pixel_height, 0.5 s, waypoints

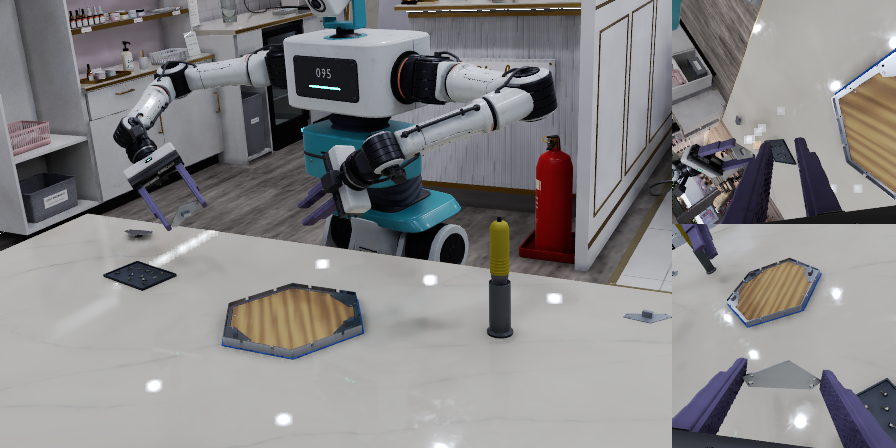R -383 581 1773, 53 61 -60, -85 41 -34, 83. L -94 532 1572, -58 58 57, 19 78 -60, 26. Base. Camera 721, -2 34 94, 100 7 0

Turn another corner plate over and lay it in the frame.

R224205161461491486490 L277198198529495517500 B500500500
